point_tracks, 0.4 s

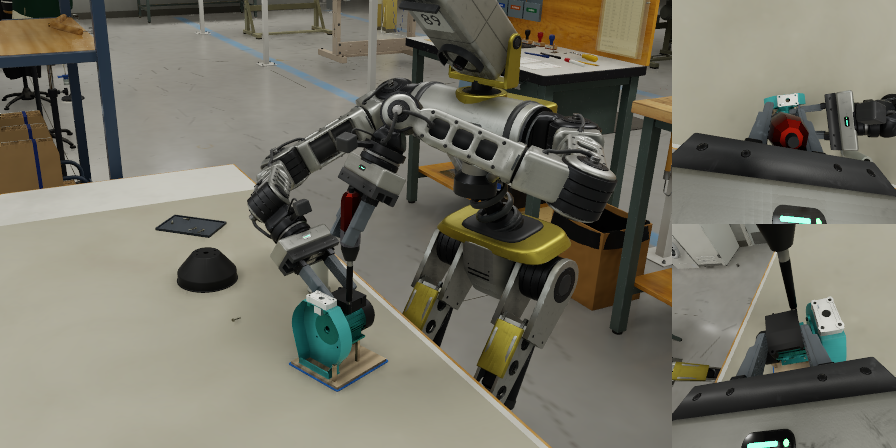R 3 114 1290, 60 73 -33, -70 27 -67, 46. L 13 15 1196, -43 89 12, -45 -33 83, 30. Base. Camera 724, 1 -93 -38
0: (296.1, 238.3, 1.330)
1: (350.2, 283.7, 1.312)
2: (323.2, 296.3, 1.268)
10: (376.7, 164.2, 1.181)
11: (336.2, 227.3, 1.217)
12: (350.8, 238.1, 1.175)
base: (0.000, 0.000, 0.000)

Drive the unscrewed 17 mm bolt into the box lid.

0: (296.0, 238.4, 1.330)
1: (349.4, 284.1, 1.311)
2: (324.1, 296.0, 1.269)
10: (376.3, 166.9, 1.183)
11: (340.3, 233.0, 1.206)
12: (346.2, 237.4, 1.189)
